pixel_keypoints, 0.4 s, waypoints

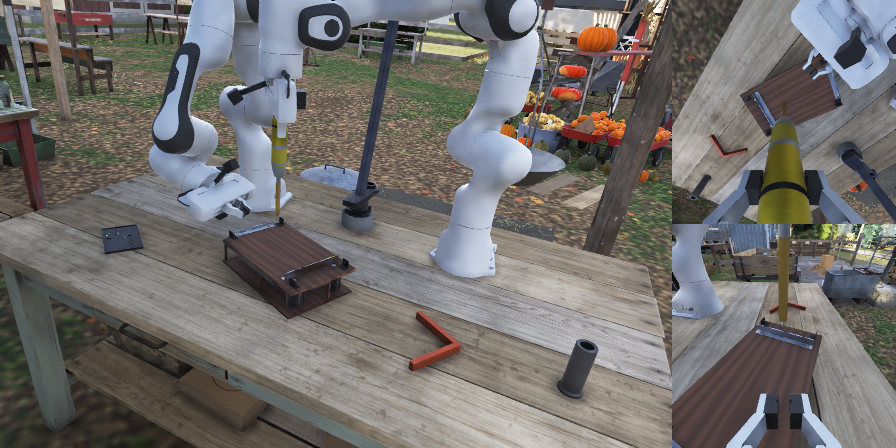R -227 -31 1120, 82 53 -22, -44 34 -83, 9. L -121 -205 990, -7 90 43, -25 -43 87, 34. Camera 648, 8 -90 -43

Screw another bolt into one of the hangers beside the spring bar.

R343413504375470536367476529 L432277537431359520432362550
